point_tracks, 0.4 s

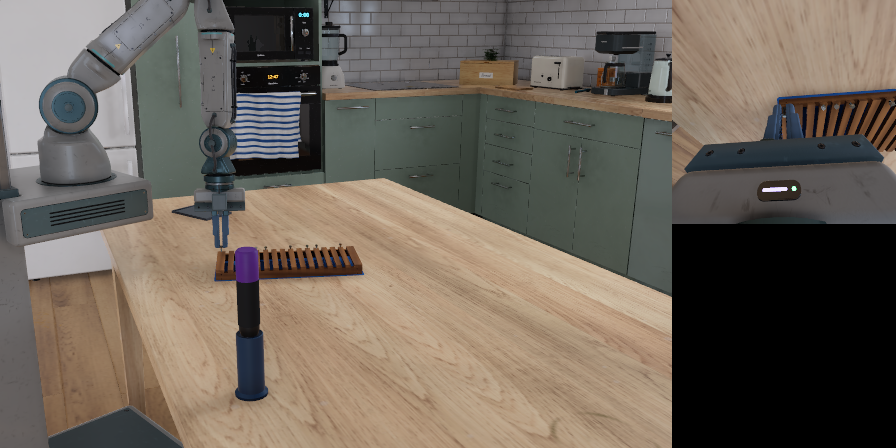R -259 41 1611, 0 99 15, 99 -2 12, 6. Base. Camera 513, 0 -96 -27
0: (218.7, 188.1, 1.593)
1: (214.3, 241.2, 1.609)
2: (226.0, 240.9, 1.612)
base: (0.000, 0.000, 0.000)

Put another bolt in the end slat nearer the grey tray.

0: (219.1, 189.8, 1.626)
1: (215.5, 242.5, 1.614)
2: (224.5, 242.2, 1.617)
